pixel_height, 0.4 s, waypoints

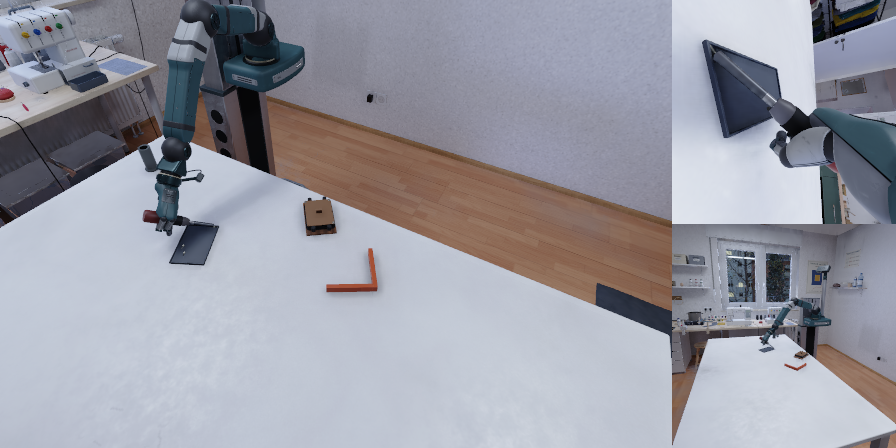R -487 750 703, -50 85 -18, 31 -2 -95, 0, tips 35 65 102, 20 40 65, 5 40 64. Base. Camera 780, 1 71 70, 100 -2 0

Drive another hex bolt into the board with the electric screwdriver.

R160231027500500500500t500501500i500509494m500505496 B500500500
